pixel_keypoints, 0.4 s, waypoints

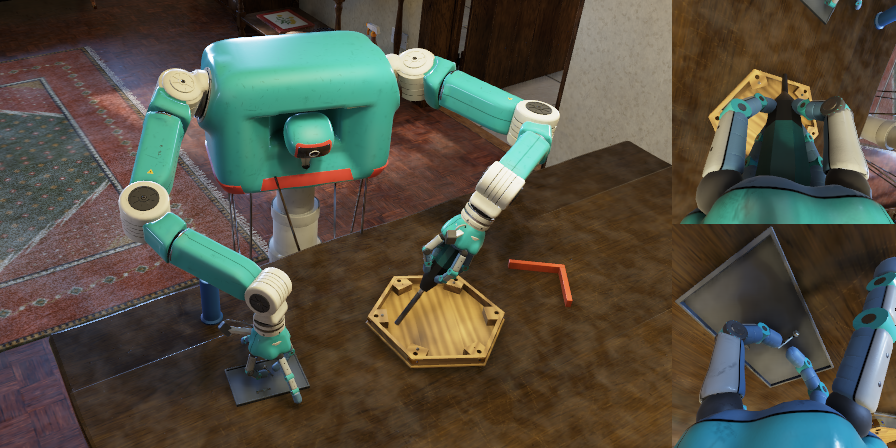R -131 297 1463, -4 81 58, 79 -33 51, 11, tips 0 -12 111, 96 0 109, 0 12 111, -96 0 108. L 197 94 1436, -49 77 41, -86 -35 -38, 26, tips 0 20 121, 20 0 122, 0 -20 122, -20 0 122. Base. Camera 1104, 4 -81 -58

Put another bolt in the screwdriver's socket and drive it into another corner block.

R433655500426726499441714501t500500500i500500500m500500500r500500500 L597482517553546509562549513t500472481i460497466m500542465r541497466 B500500500
